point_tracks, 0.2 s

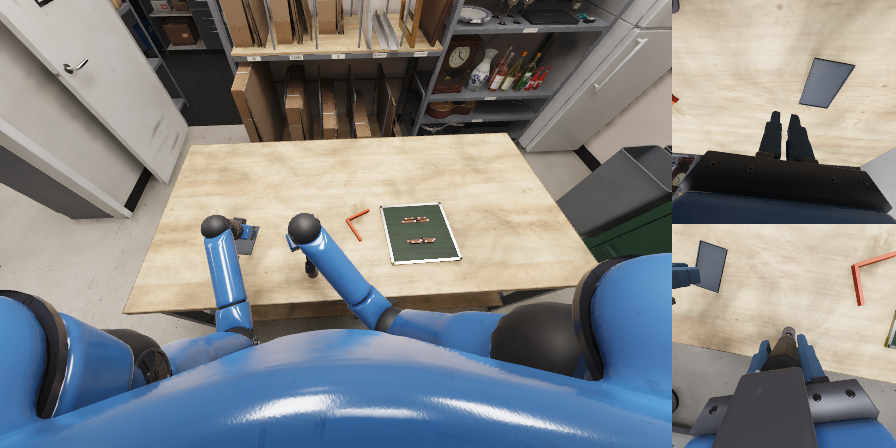R -104 61 736, -14 23 96, 92 -34 21, 37. L -326 37 851, 5 12 99, -99 -10 6, 13. Base. Camera 930, 0 -52 -86
0: (303.3, 235.4, 0.621)
1: (295.0, 244.8, 0.731)
2: (311.5, 238.6, 0.742)
10: (233.7, 230.0, 0.732)
11: (245.1, 232.3, 0.852)
12: (253.5, 233.1, 0.850)
base: (0.000, 0.000, 0.000)

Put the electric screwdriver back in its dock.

0: (304.1, 239.1, 0.629)
1: (297.2, 247.2, 0.740)
2: (310.6, 242.1, 0.749)
10: (233.7, 230.0, 0.732)
11: (245.1, 232.3, 0.852)
12: (253.5, 233.2, 0.850)
